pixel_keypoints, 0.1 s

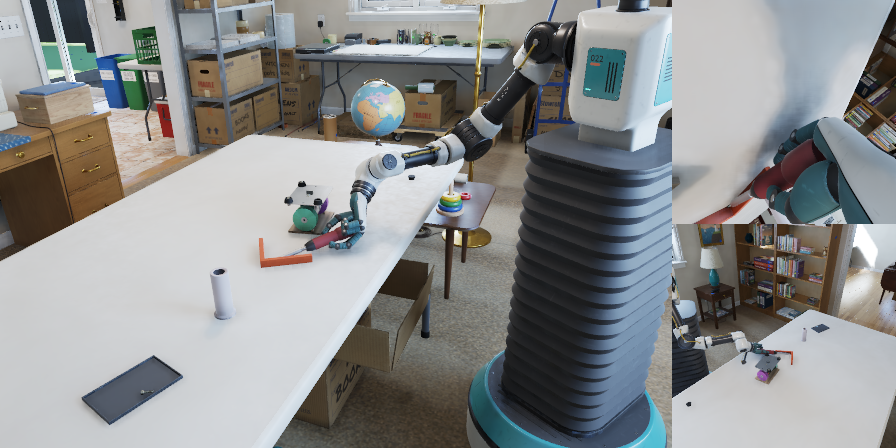R -17 36 1433, -86 46 -24, 51 79 -34, 23, tips 16 29 123, 23 66 125, 7 68 125, -10 43 56, -22 42 51. Base. Camera 682, -4 -90 -43

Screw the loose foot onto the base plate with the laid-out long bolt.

R532482500491506498496518501t501516495i498491497m499490497r500499500l500500500 B500500500
